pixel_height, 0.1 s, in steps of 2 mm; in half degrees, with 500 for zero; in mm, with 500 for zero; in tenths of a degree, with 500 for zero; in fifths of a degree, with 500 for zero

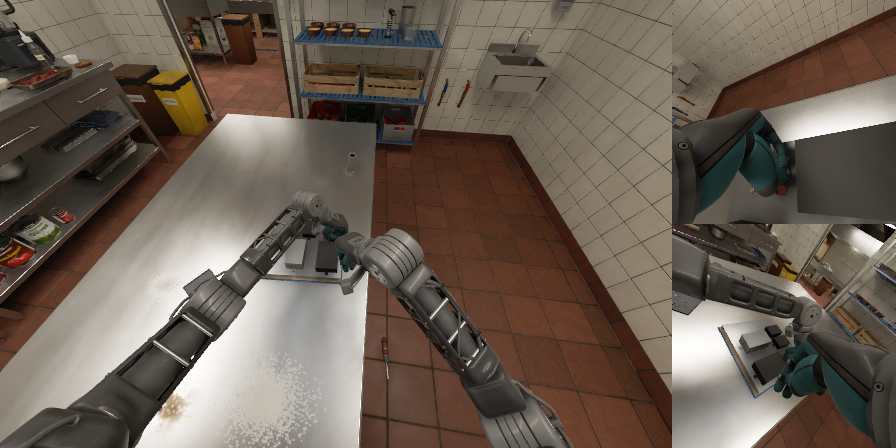R 27 514 261, -2 100 -1, -45 0 89, 0, tips 14 65 113, 20 40 121, 5 38 118, -10 43 55. L -5 697 466, -12 99 -5, -93 -13 -34, 0, tips 18 -42 105, 19 -53 107, 6 -44 68, -10 -41 61. Base. Head 19 52. Camera 1486, 0 79 61, 100 0 0

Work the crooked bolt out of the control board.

R345265486t503500500i499497498m500500500r500499500 L334238394500500500501t500500501i500501500m500500500r500500500 B500500500
